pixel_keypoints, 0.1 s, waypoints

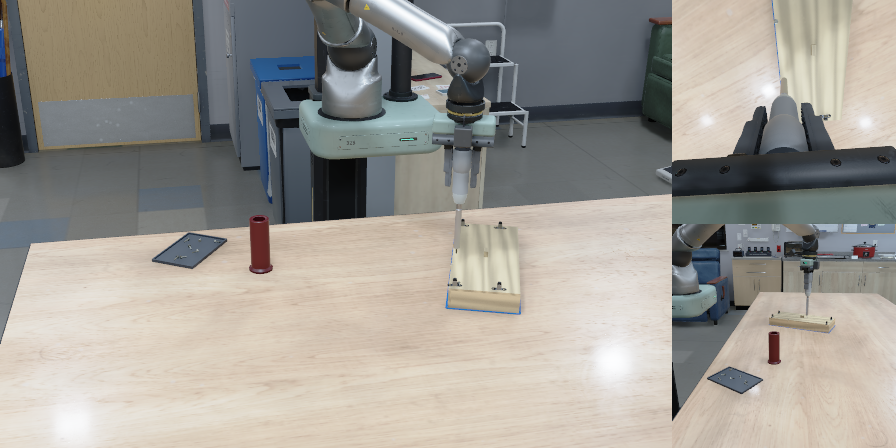R 232 -83 1616, 0 91 40, 98 7 -16, 35. Base. Camera 771, 0 -92 -39

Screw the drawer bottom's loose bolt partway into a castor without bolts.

R633337493616429493641432494 B500501500
